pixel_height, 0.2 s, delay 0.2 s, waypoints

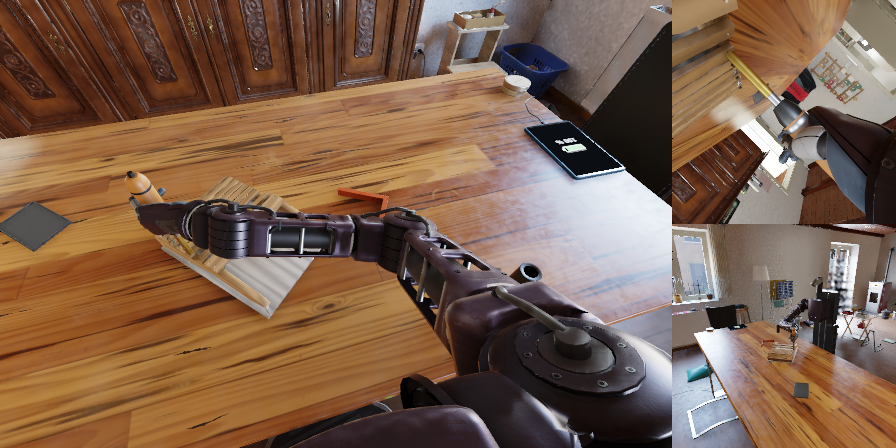R -310 391 355, -46 8 89, -87 19 -46, 0, tips 16 58 95, 18 62 105, 4 35 103, -10 47 101, -23 56 92. Base. Head -24 53. Camera 578, 0 80 60, 100 0 0

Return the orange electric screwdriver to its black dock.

R163196186500500500500t504524478i499484497m500494496r500500500l501500500 B500500500
